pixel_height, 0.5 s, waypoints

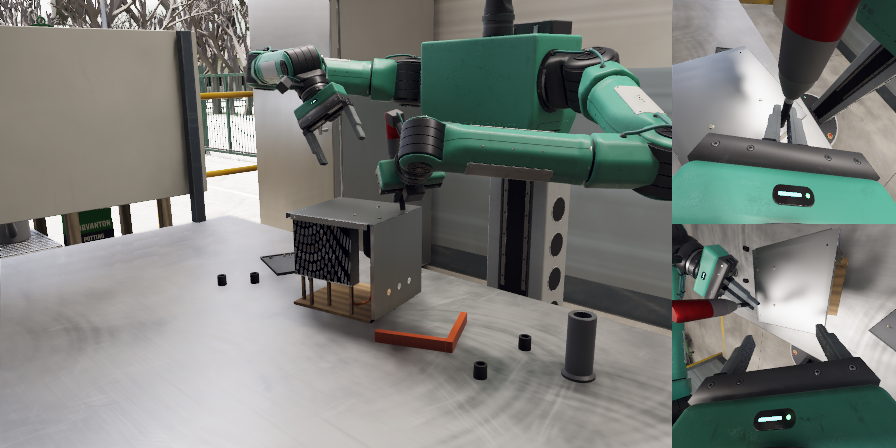R 6 140 1247, 38 81 -44, -78 54 32, 90. L 119 221 1130, -7 54 84, 99 -8 13, 10. Camera 438, -1 24 97, 100 3 0

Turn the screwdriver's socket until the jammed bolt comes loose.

R339146297501500501500 L399194216501459501490
